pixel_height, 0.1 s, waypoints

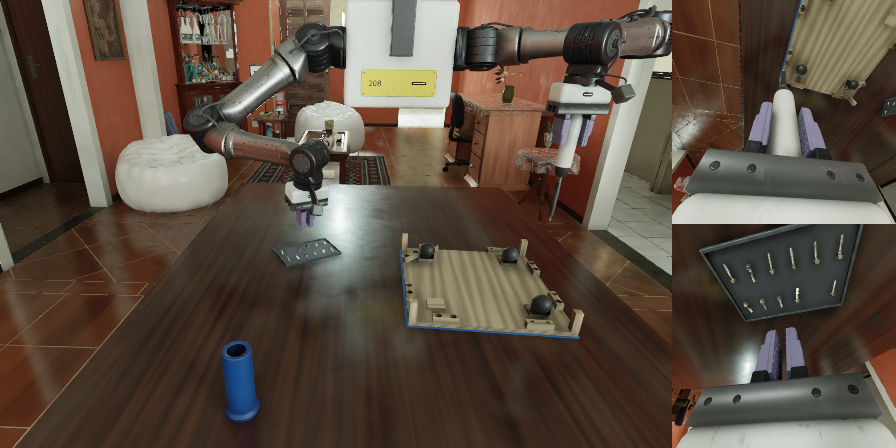R -76 392 957, -10 97 20, -89 0 -45, 9. L 466 156 817, -1 100 0, -100 -1 1, 30. Base. Camera 466, 0 39 92, 100 -1 0

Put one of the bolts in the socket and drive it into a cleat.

R304219073500501500501 L570137310501500500471 B500500500
